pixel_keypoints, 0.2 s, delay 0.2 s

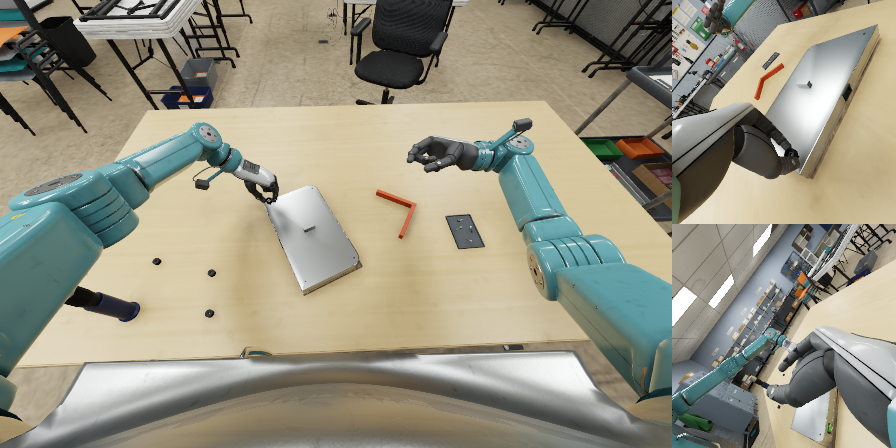R 173 -125 478, -74 50 -45, -67 -55 50, 14, tips 15 26 124, 15 67 126, 6 44 74. L -200 -74 693, 2 53 85, -100 3 0, 5, tips 15 -32 125, 15 -61 126, 7 -44 68. Base. Head -1 58. Camera 1368, 0 -53 -85

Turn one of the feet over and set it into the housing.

R613377500t500499500i500500500m500500500 L421421510430464509435464509t501493499i501506498m500500500 B500500500
